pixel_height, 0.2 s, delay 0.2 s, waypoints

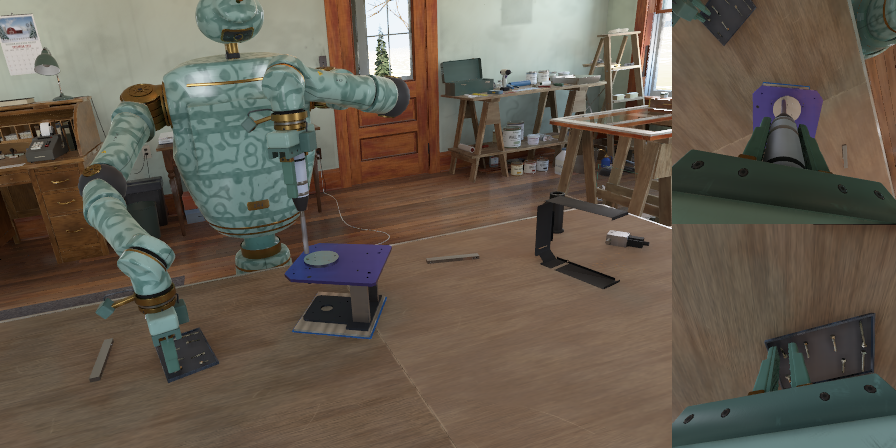R -353 511 740, 0 100 0, -46 -1 89, 14. L -99 249 917, 0 100 0, 42 0 91, 36. Base. Camera 537, -3 34 94, 100 9 0

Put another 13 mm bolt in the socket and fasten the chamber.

R171362024500495500495 L297186290500499500490 B500500500
